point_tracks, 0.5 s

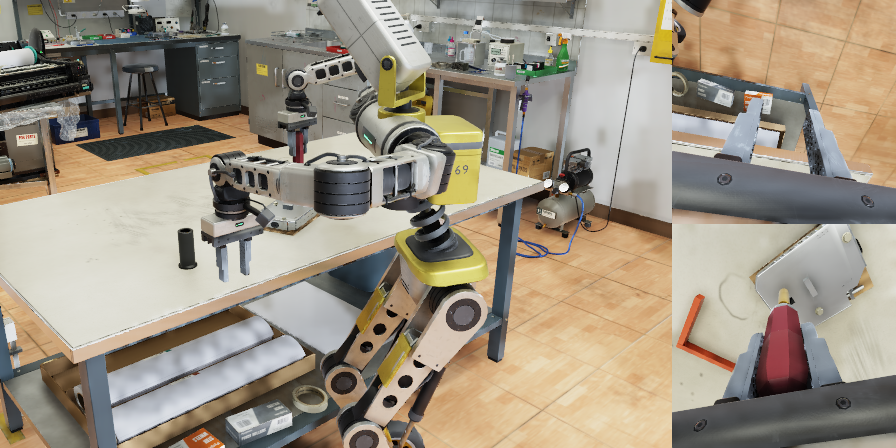R -111 -215 1963, 0 92 38, -71 27 -65, 32. L -198 93 1307, -2 93 37, -75 23 -62, 38. Base. Camera 730, 1 -93 -37
0: (296.3, 109.0, 1.917)
1: (303.6, 147.9, 1.980)
2: (290.4, 151.3, 1.946)
10: (231.1, 213.0, 1.264)
11: (220.7, 274.7, 1.289)
12: (245.8, 266.6, 1.325)
base: (0.000, 0.000, 0.000)

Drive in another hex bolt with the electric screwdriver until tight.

0: (296.3, 109.7, 1.918)
1: (302.4, 148.9, 1.978)
2: (291.7, 151.7, 1.950)
10: (231.0, 212.9, 1.264)
11: (220.6, 274.6, 1.290)
12: (245.7, 266.5, 1.326)
